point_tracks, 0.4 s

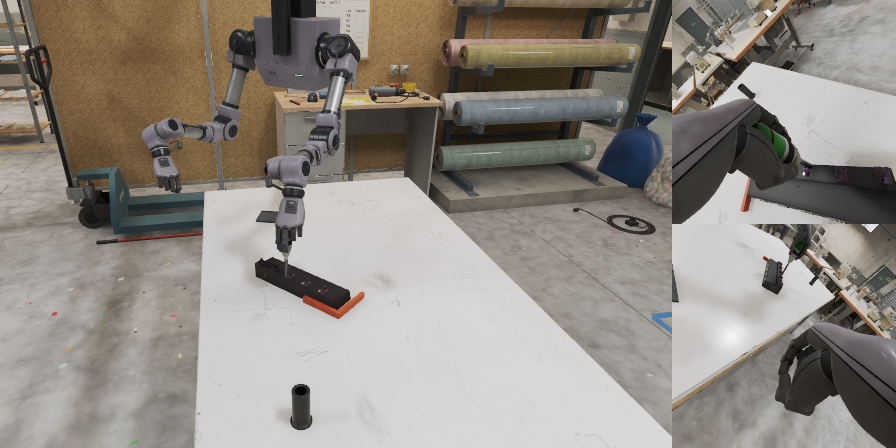R -597 -113 1729, -2 89 46, 53 40 -75, 0, tips 16 41 108, 21 50 109, 5 44 70, -11 41 62, -27 38 56. L -148 59 1361, -3 85 52, 11 -51 85, 28, tips 15 -25 124, 22 -68 125, 5 -68 125, -12 -43 56, -28 -40 51. Base. Camera 831, 2 -89 -45
0: (169.1, 161.5, 1.675)
1: (173.0, 191.4, 1.737)
2: (174.5, 193.3, 1.722)
3: (0.016, 0.041, 0.108)
4: (0.021, 0.050, 0.109)
5: (0.005, 0.044, 0.070)
6: (-0.011, 0.041, 0.062)
7: (-0.027, 0.038, 0.056)
10: (283.0, 207.3, 1.299)
11: (285.8, 238.8, 1.381)
12: (282.4, 247.8, 1.341)
13: (0.015, -0.025, 0.124)
14: (0.022, -0.068, 0.125)
15: (0.005, -0.068, 0.125)
16: (-0.012, -0.043, 0.056)
17: (-0.028, -0.040, 0.051)
base: (0.000, 0.000, 0.000)

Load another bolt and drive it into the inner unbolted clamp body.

0: (169.1, 161.5, 1.675)
1: (173.1, 191.3, 1.738)
2: (174.6, 193.3, 1.722)
4: (0.021, 0.049, 0.109)
5: (0.005, 0.044, 0.069)
6: (-0.012, 0.041, 0.061)
10: (283.0, 208.1, 1.300)
11: (285.3, 240.8, 1.376)
12: (283.0, 247.0, 1.349)
13: (0.017, -0.058, 0.112)
14: (0.021, -0.049, 0.119)
15: (0.004, -0.050, 0.117)
16: (-0.012, -0.042, 0.056)
17: (-0.027, -0.040, 0.051)
